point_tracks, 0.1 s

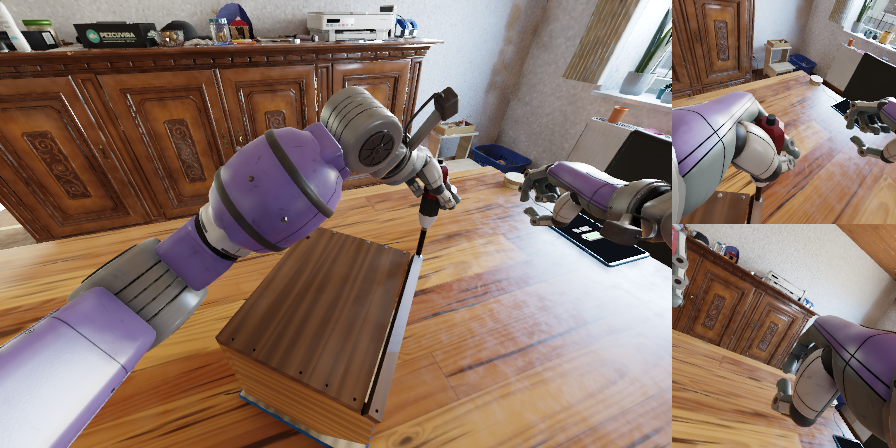R 328 -30 465, -15 35 92, -4 -94 35, 2, tips 18 34 107, 18 59 108, 6 43 74, -10 41 66. L 180 -37 429, 67 66 34, -12 55 -82, 0, tips 16 -41 123, 26 -47 124, 6 -45 121, -11 -43 54. Base. Head -3 38. Camera 567, 0 -79 -62
0: (595.0, 169.0, 0.354)
1: (524.4, 211.6, 0.461)
2: (520.8, 200.2, 0.468)
3: (0.018, 0.034, 0.107)
4: (0.018, 0.059, 0.108)
5: (0.006, 0.043, 0.074)
6: (-0.010, 0.041, 0.066)
10: (403.0, 143.7, 0.388)
11: (448.0, 203.0, 0.421)
12: (445.2, 197.0, 0.437)
13: (0.016, -0.041, 0.123)
14: (0.026, -0.047, 0.124)
15: (0.006, -0.045, 0.121)
16: (-0.011, -0.043, 0.054)
base: (0.000, 0.000, 0.000)
head: (-0.048, 0.668)

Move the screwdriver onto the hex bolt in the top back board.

0: (594.5, 168.9, 0.354)
1: (524.1, 211.5, 0.461)
2: (520.6, 200.1, 0.469)
10: (402.1, 146.9, 0.392)
11: (446.2, 205.7, 0.425)
12: (443.5, 199.7, 0.441)
13: (0.016, -0.068, 0.109)
14: (0.019, -0.034, 0.119)
15: (0.003, -0.030, 0.107)
16: (-0.010, -0.044, 0.056)
